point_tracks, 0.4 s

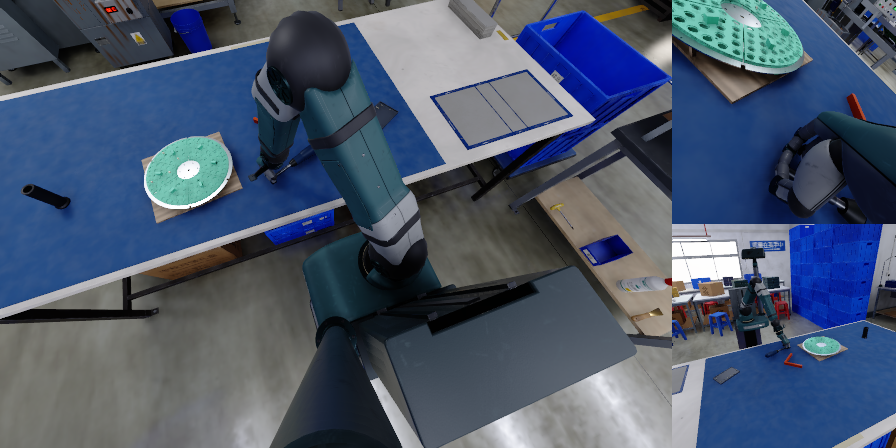R -236 -160 820, 2 53 85, -58 -68 45, 0, tips 19 41 106, 20 53 107, 6 45 63. Base. Camera 707, 0 -36 -93
0: (260.7, 153.2, 0.719)
1: (271.9, 181.0, 0.816)
2: (269.4, 177.7, 0.824)
3: (0.019, 0.041, 0.106)
4: (0.020, 0.053, 0.107)
5: (0.006, 0.045, 0.063)
base: (0.000, 0.000, 0.000)

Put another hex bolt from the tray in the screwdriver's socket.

0: (260.3, 152.0, 0.721)
1: (272.3, 180.6, 0.815)
2: (270.0, 177.5, 0.824)
3: (0.019, 0.047, 0.102)
4: (0.021, 0.048, 0.104)
5: (0.006, 0.044, 0.063)
